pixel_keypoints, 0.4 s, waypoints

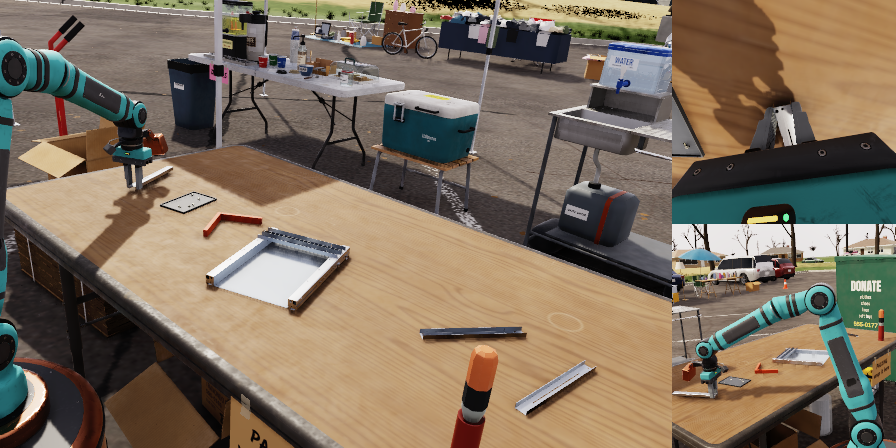R -637 -125 1760, -7 92 39, -96 -16 21, 23. Base. Camera 659, 8 -91 -40

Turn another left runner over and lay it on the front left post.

R297323486304382474293381467
